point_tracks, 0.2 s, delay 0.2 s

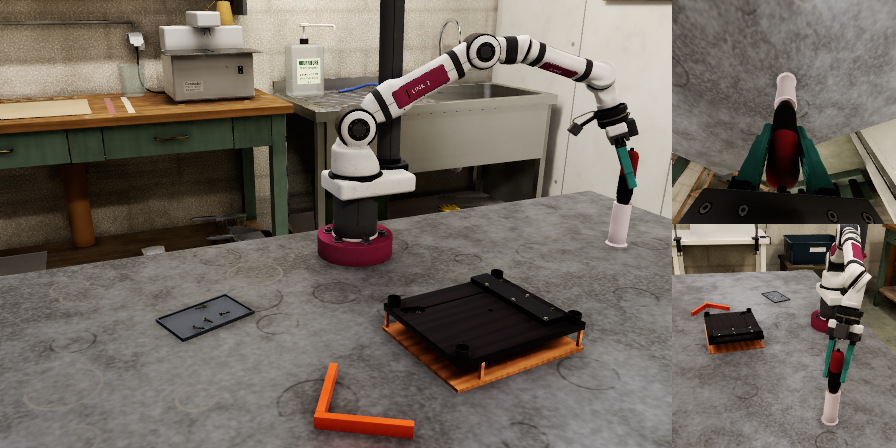R 664 -99 1386, 37 91 21, 28 -33 90, 34. Camera 537, 0 -94 -34
0: (614.8, 129.2, 1.360)
1: (630.9, 182.3, 1.362)
2: (627.2, 176.0, 1.410)

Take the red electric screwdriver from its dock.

0: (615.0, 126.8, 1.359)
1: (629.9, 177.9, 1.376)
2: (628.5, 175.6, 1.394)
